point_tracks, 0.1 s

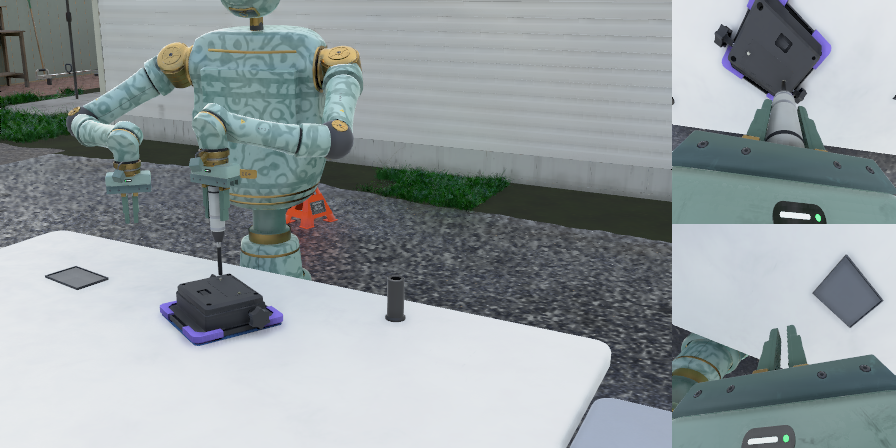R -533 -15 2058, 0 96 29, -98 7 -20, 11. L -275 -23 1818, 0 96 28, -84 -15 52, 34. Base. Camera 742, -1 -96 -29
0: (127.0, 172.3, 2.023)
1: (136.8, 216.7, 2.061)
2: (124.7, 217.5, 2.055)
10: (213.7, 161.9, 1.784)
11: (207.2, 211.4, 1.832)
12: (224.9, 214.7, 1.804)
base: (0.000, 0.000, 0.000)

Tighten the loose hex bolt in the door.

0: (126.9, 172.3, 2.024)
1: (136.7, 216.7, 2.062)
2: (124.7, 217.4, 2.056)
10: (213.6, 161.8, 1.784)
11: (212.5, 212.2, 1.823)
12: (219.1, 213.5, 1.812)
